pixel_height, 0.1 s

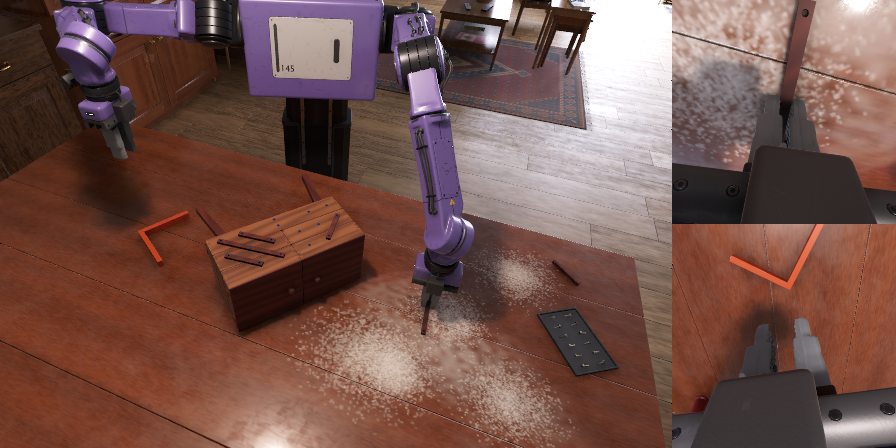R -437 512 758, 0 100 0, -26 0 -97, 20. L 231 770 568, 0 100 0, -96 0 29, 9. Base. Camera 785, 2 69 73, 100 -3 0

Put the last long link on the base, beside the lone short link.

R123148273500500499500 L428299015500500500491 B500500500
